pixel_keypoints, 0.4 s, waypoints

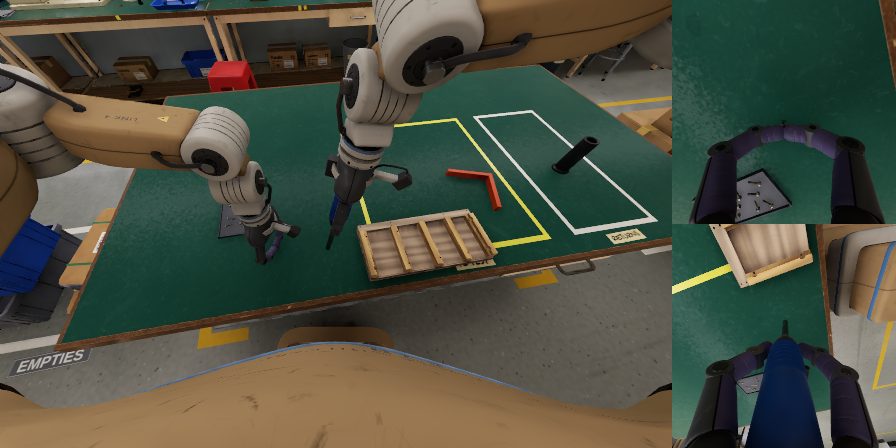R 3 -12 429, -19 55 81, -17 79 -58, 25, tips 0 -20 146, 0 22 146. L -149 62 555, 3 54 84, -28 81 -51, 0, tips 0 7 129, 0 -6 130. Base. Head 0 57. Camera 519, 0 -54 -84

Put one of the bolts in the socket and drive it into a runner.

R516418498502480489500498508t500527488i500460477 L422512508456546498456535495t500497498i500504498 B500500500
